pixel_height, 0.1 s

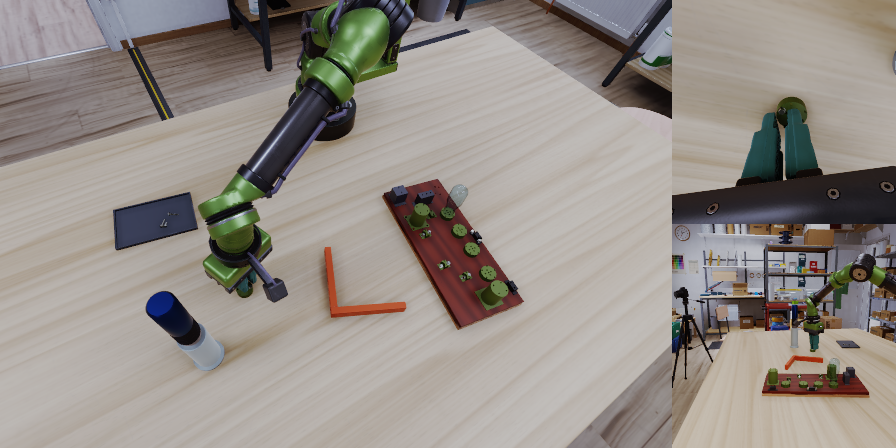R -122 562 257, -8 100 6, -58 1 -81, 10. Camera 588, 6 83 56, 100 -7 0

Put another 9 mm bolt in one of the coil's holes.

R244279024500500500496
